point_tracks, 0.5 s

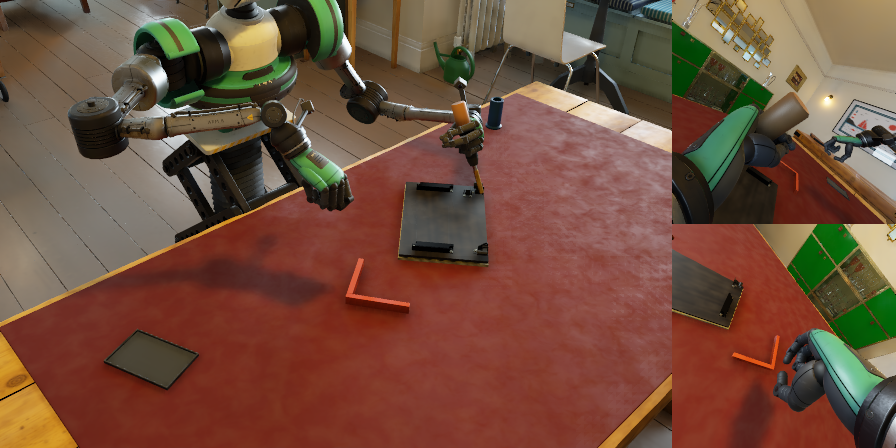R -17 -30 1388, 0 82 58, 90 25 -36, 4, tips 18 33 107, 18 61 108, 7 44 74, -10 40 66, -21 39 60. L 252 -192 1590, -77 42 -48, -56 -9 82, 0, tips 15 -50 121, 23 -43 123, 5 -46 123, -9 -33 63, -21 -36 65. Base. Camera 1720, 0 -82 -58
0: (326.1, 156.1, 1.319)
1: (321.2, 206.8, 1.392)
2: (332.1, 209.8, 1.384)
3: (0.018, 0.033, 0.107)
4: (0.018, 0.061, 0.108)
5: (0.007, 0.044, 0.074)
6: (-0.010, 0.040, 0.066)
7: (-0.021, 0.039, 0.060)
10: (479.6, 121.2, 1.648)
11: (441.7, 139.4, 1.598)
12: (447.8, 139.3, 1.582)
13: (0.015, -0.050, 0.121)
14: (0.023, -0.043, 0.123)
15: (0.005, -0.046, 0.123)
16: (-0.009, -0.033, 0.063)
17: (-0.021, -0.036, 0.065)
base: (0.000, 0.000, 0.000)

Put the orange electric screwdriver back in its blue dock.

0: (325.8, 155.8, 1.319)
1: (321.0, 206.6, 1.392)
2: (331.8, 209.5, 1.384)
6: (-0.010, 0.040, 0.065)
7: (-0.021, 0.039, 0.059)
10: (479.5, 120.5, 1.647)
11: (441.6, 138.9, 1.598)
12: (447.6, 138.8, 1.581)
13: (0.009, -0.062, 0.114)
14: (0.018, -0.033, 0.118)
15: (0.005, -0.034, 0.115)
16: (-0.009, -0.037, 0.060)
17: (-0.021, -0.039, 0.059)
base: (0.000, 0.124, -0.002)
